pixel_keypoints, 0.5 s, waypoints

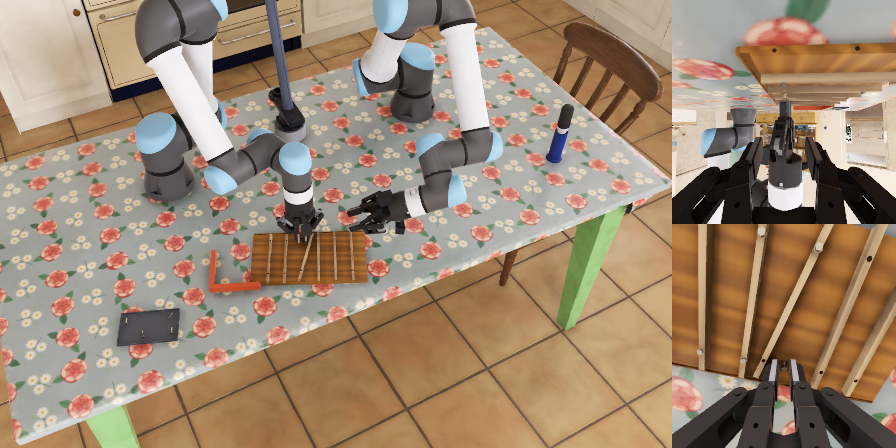R -95 27 1820, 2 69 73, -97 20 -17, 12. L 52 -14 1782, -92 26 28, 0 73 -68, 48. Camera 2151, -1 -68 -73

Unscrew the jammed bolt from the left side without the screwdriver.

R462468500471515497457513503 L560473500519505500518478500
